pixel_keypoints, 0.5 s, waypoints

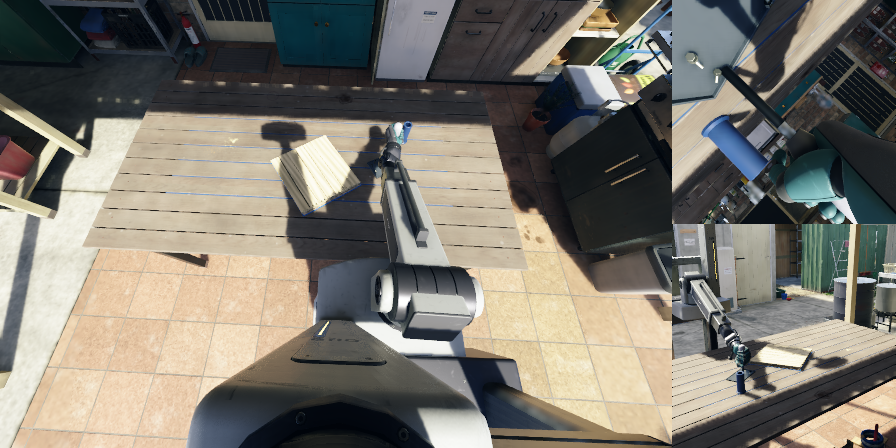R 298 -405 972, 79 -55 27, -60 -66 45, 0, tips 35 65 102, 18 32 74, 5 29 74, -8 26 68, -20 27 69. Base. Camera 884, 0 -36 -93

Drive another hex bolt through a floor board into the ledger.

R548379496570362497566359497t499502499i501500500m500500500r500503486l502501478 B500500500
